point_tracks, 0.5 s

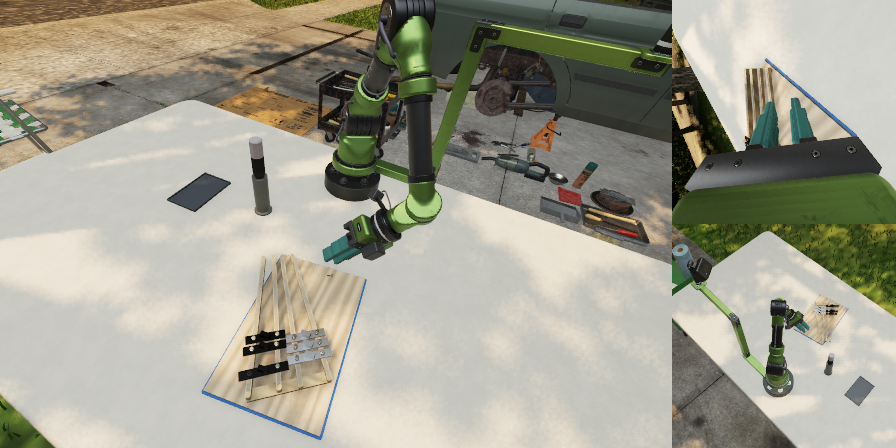R -5 68 650, -74 46 49, 64 26 72, 21. Camera 562, 8 -72 -69
0: (377.4, 229.5, 0.591)
1: (326.2, 252.5, 0.636)
2: (338.5, 256.0, 0.665)

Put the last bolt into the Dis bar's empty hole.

0: (384.9, 238.7, 0.603)
1: (329.9, 258.5, 0.629)
2: (336.5, 253.5, 0.667)
